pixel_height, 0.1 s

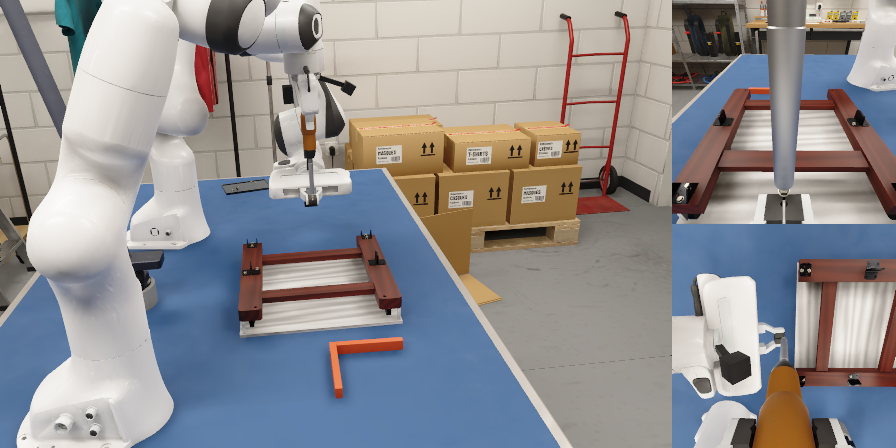R -69 287 1307, 3 100 1, 11 1 -99, 35. L -71 477 1321, 11 25 -96, -99 0 -11, 2. Camera 618, -1 38 93, 100 3 0

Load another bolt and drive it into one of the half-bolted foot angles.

R308121329500500500465 L311198140500500500498
